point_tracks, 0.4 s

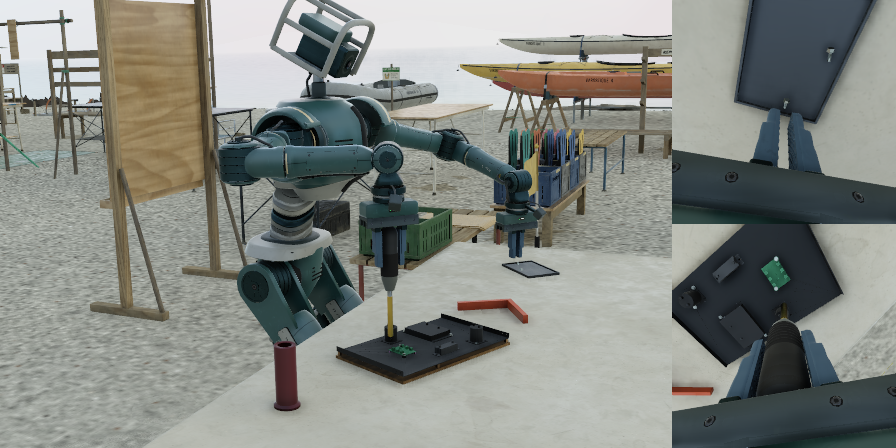R 109 73 1727, 3 98 20, -95 9 -31, 36. L 511 83 2420, 2 97 25, -93 11 -35, 10. Base. Camera 1379, -3 -98 -20
0: (387.6, 200.5, 1.703)
1: (401.4, 257.3, 1.736)
2: (375.6, 260.2, 1.718)
10: (516.0, 211.2, 2.390)
11: (509.9, 252.9, 2.414)
12: (519.1, 251.6, 2.425)
base: (0.000, 0.000, 0.000)

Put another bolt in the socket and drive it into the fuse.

0: (387.5, 199.9, 1.703)
1: (393.2, 257.6, 1.730)
2: (383.8, 258.6, 1.724)
10: (517.8, 213.9, 2.381)
11: (511.6, 255.6, 2.406)
12: (520.8, 254.2, 2.417)
